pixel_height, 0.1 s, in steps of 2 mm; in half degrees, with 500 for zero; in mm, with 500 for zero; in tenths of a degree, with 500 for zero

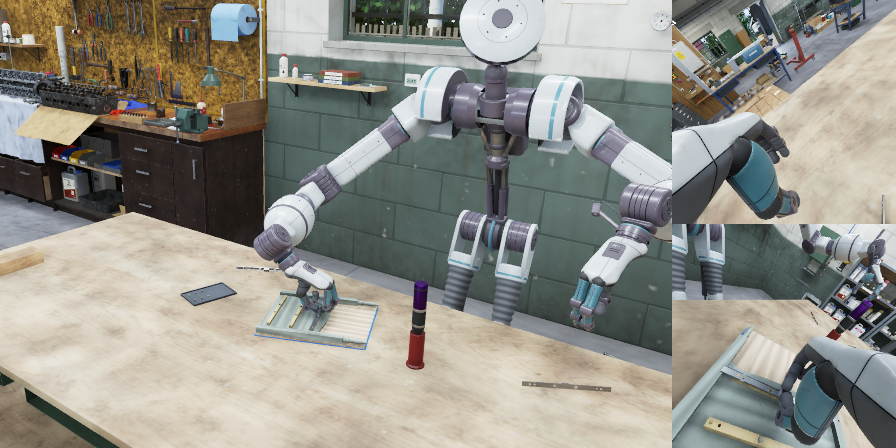R -24 822 1565, 10 99 -2, 94 -10 -32, 0, tips 24 46 132, 28 69 135, 8 56 79. L 550 575 1119, 1 100 3, 72 -3 69, 57, tips 22 -19 153, 33 -96 155, 9 -96 155. Base. Camera 1608, 1 33 94, 100 -3 0

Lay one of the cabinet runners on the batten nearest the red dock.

R319313391500500500500t502507496i501491495m500500500 L592313517500500500501t500500500i500501500 B500500500
